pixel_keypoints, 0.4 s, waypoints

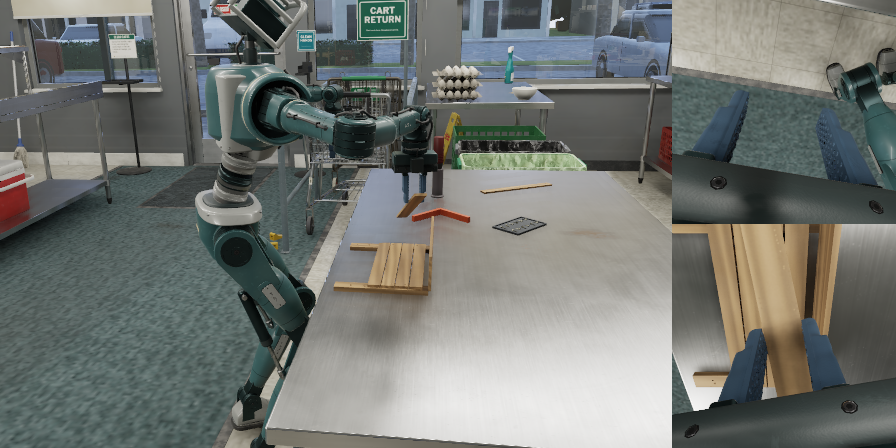R 204 -69 1615, 2 95 32, 100 -4 5, 30. L -6 -257 2222, 2 95 31, -20 31 -93, 56. Base. Camera 631, -2 -95 -32

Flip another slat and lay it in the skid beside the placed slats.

R577392500573460500581460499 L497343500 B491469423
